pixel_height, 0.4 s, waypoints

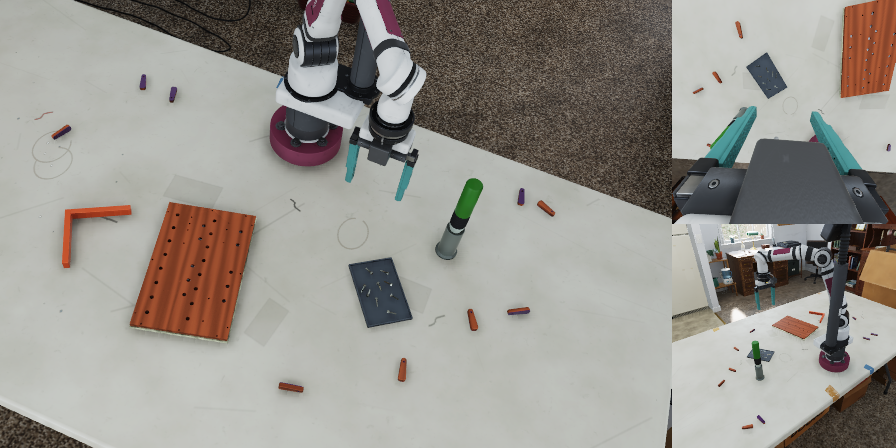R 168 935 743, 0 100 0, -93 0 37, 80. Camera 1255, 9 82 57, 99 -11 0

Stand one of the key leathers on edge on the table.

R377176324501499498500
